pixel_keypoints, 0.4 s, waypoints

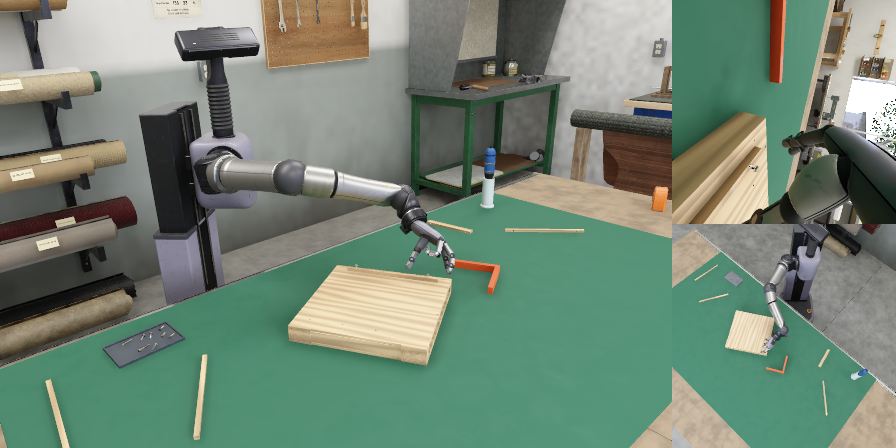R 226 106 1281, -22 91 -35, 93 9 -35, 81, tips 13 -10 104, 20 88 105, 5 89 105, -8 34 55. Base. Camera 654, -4 -93 -37

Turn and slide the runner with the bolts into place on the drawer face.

R593492489572559507592563503t500529503i500484503m500485500r500500497 B501500500
